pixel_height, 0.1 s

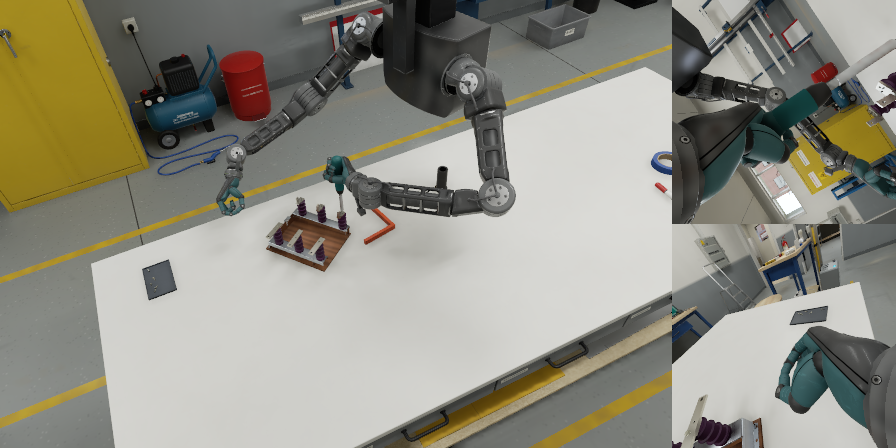R -445 1224 1263, 48 58 -66, -86 14 -50, 0, tips 18 39 106, 20 50 107, 7 43 70, -10 41 62. L -138 1042 1262, -96 4 28, -28 -2 -96, 0, tips 36 -63 103, 19 -36 71, 6 -34 70, -9 -32 64. Base. Camera 1340, -6 71 70, 100 8 0

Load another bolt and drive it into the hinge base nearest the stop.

R237214117t500501499i500499499m500500500r500500500 L319169299500500499500t499498499i501491487m500489486r499491490 B500500500
